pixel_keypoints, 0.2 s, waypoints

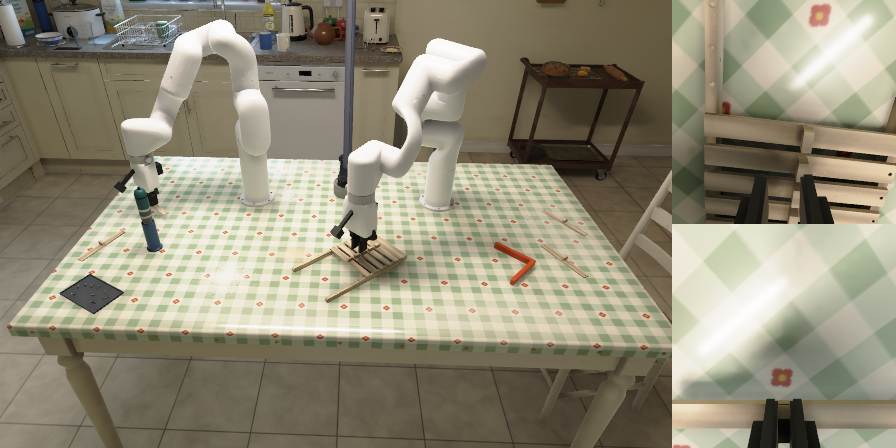R -643 -90 1605, -1 82 57, -74 -39 55, 7. L 68 53 1338, 0 82 57, -71 -40 58, 20. Camera 891, 1 -82 -57

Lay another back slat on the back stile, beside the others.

R306402482315450485313448481 L539475497531523496543530500
